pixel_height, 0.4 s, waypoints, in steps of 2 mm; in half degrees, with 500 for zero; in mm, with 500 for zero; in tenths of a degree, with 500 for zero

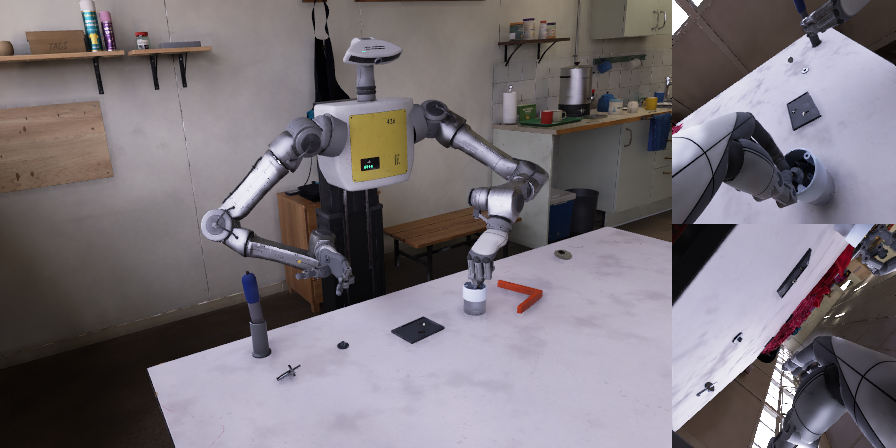R -77 539 1240, -46 1 -89, 88 10 -46, 104, tips 9 -10 133, 25 109 136, 6 112 135, -11 113 132. L 347 586 1276, 0 100 -1, 69 0 72, 0, tips 19 -45 123, 19 -57 124, 7 -49 68, -11 -46 61. Base. Camera 1427, -2 29 96, 100 7 0

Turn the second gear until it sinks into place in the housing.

R319282444500500500500t500500500i500503499m500500500r500500500 L479283420500536500500t501491496i502507496m500500500r500500500 B500500500
